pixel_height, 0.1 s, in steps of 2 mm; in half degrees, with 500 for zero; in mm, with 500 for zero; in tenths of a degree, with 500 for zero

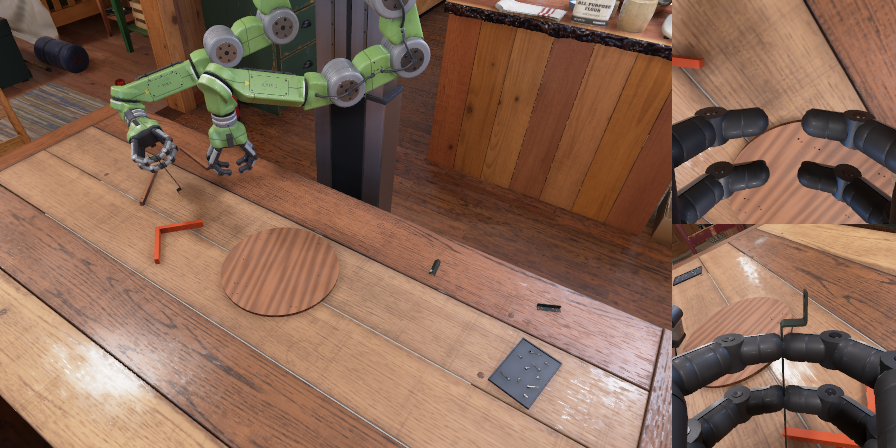R -460 734 1032, 52 34 -79, -85 27 -44, 0, tips 18 -7 130, 18 6 130, -18 6 130, -18 -7 130. L -276 767 1052, 1 100 1, 94 -1 33, 18, tips 18 17 131, 18 -17 131, -18 -17 130, -18 17 130. Base. Camera 1710, 0 68 74, 100 0 0

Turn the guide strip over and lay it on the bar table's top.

R168169480514509469501t500506497i500489492m500488492r500515490 L237167468501533500499t500500500i500500500m500500500r500500501 B500500500
